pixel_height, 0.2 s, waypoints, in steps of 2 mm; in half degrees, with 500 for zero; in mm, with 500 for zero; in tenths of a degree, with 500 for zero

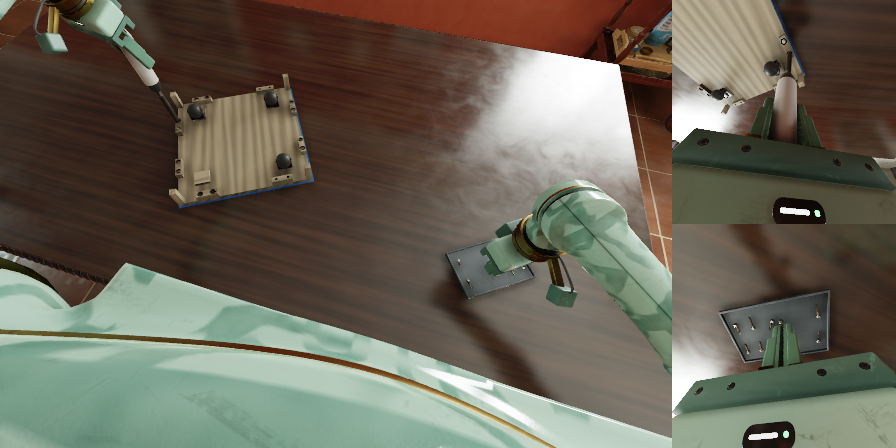R 301 532 168, 0 100 0, -95 0 -32, 3. L -392 376 549, 14 95 28, -89 0 45, 30. Base. Camera 1322, 0 90 44, 100 0 0

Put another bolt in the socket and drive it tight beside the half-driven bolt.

R493266395500500500503 L138057473500500500470
